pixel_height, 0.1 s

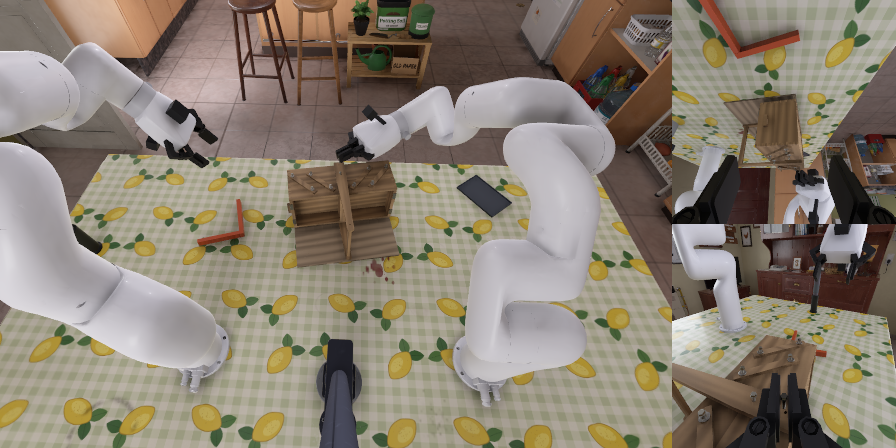R 27 594 625, -87 17 -46, -47 0 88, 6. L -326 540 582, 57 82 -2, 4 0 100, 75. Camera 796, 0 83 55, 100 0 0

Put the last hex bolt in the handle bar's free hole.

R345152201500500500494 L204148256
